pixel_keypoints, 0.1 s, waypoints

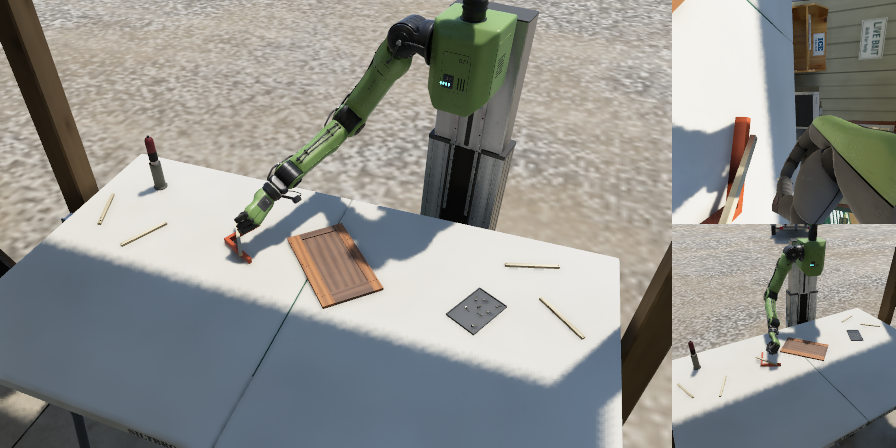R -297 11 1709, -77 45 45, -12 59 -80, 0, tips 18 39 106, 19 52 108, 6 43 69, -10 41 60. Base. Camera 1197, -1 -76 -65

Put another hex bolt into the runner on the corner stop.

R430508484400525482399533484t500502499i501498499m500500501r500499501 B500500500
